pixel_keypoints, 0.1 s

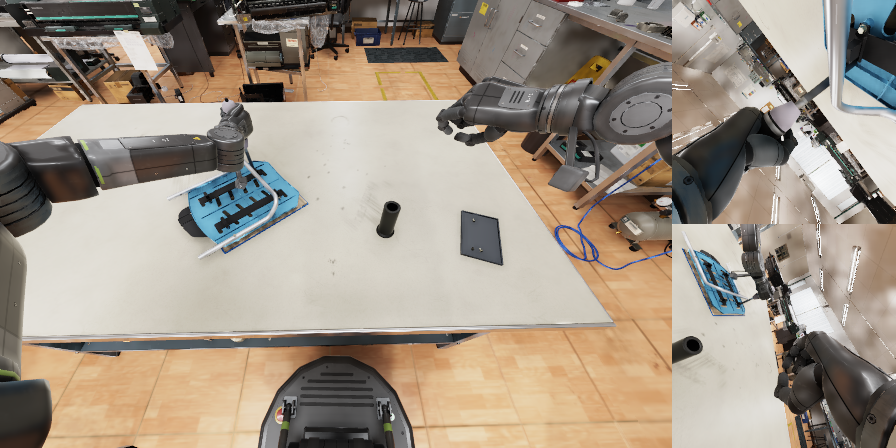R 220 -171 428, -13 -1 99, -87 -48 -12, 0, tips 17 36 106, 19 58 108, 6 43 74, -10 40 66, -21 39 59. L -313 -283 621, -78 -43 45, -63 54 -56, 0, tips 36 -63 103, 20 -36 70, 6 -34 70, -9 -31 65, -22 -29 64. Base. Camera 1257, 0 -59 -81

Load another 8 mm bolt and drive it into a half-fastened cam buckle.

R668316501t501500500i500500500m500500500l500500500 L413366507385351507391348506t499498499i501490484m500488489r499487488l500488484 B500500500
